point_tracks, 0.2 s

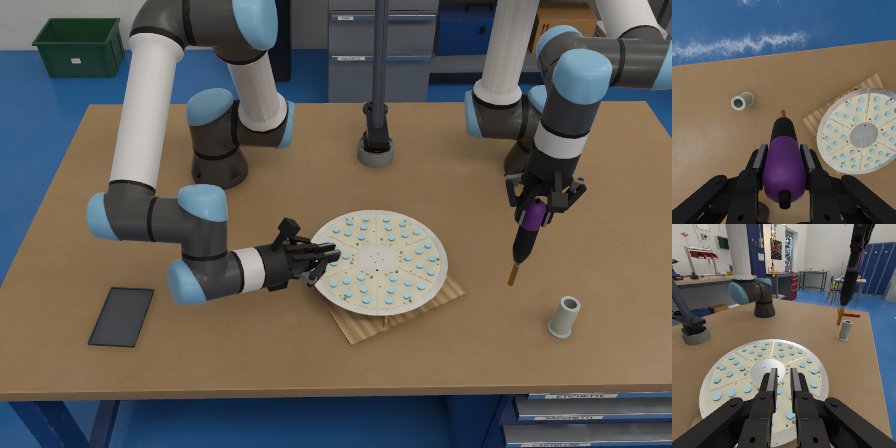R -19 55 1138, 83 -15 54, 51 60 -61, 14. L 349 -19 1054, -2 71 70, -100 -8 5, 35. Camera 1034, 0 -71 -70
0: (268.9, 264.1, 1.072)
1: (320.4, 246.6, 1.148)
2: (329.4, 257.9, 1.127)
10: (551.9, 158.2, 0.970)
11: (517.4, 210.8, 1.056)
12: (549.0, 213.3, 1.053)

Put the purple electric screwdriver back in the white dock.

10: (586.8, 160.5, 0.957)
11: (552.4, 213.9, 1.042)
12: (578.8, 215.8, 1.040)
